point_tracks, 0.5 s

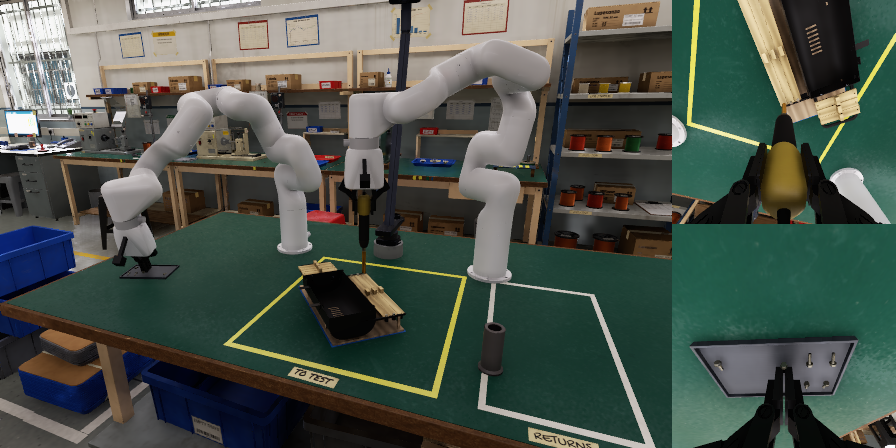R -599 124 1281, 5 84 54, -99 -2 13, 2. L 75 -51 1088, 2 96 29, -100 1 5, 35. Camera 530, -2 -95 -30
0: (131.3, 230.8, 1.216)
1: (146.9, 262.8, 1.279)
2: (140.3, 262.5, 1.282)
10: (363.1, 158.6, 1.053)
11: (352.8, 204.0, 1.090)
12: (373.3, 203.8, 1.087)

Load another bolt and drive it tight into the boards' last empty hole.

0: (159.3, 220.7, 1.217)
1: (169.8, 256.2, 1.265)
2: (163.2, 256.5, 1.264)
10: (363.5, 160.9, 1.054)
11: (359.6, 206.1, 1.090)
12: (367.2, 206.0, 1.089)
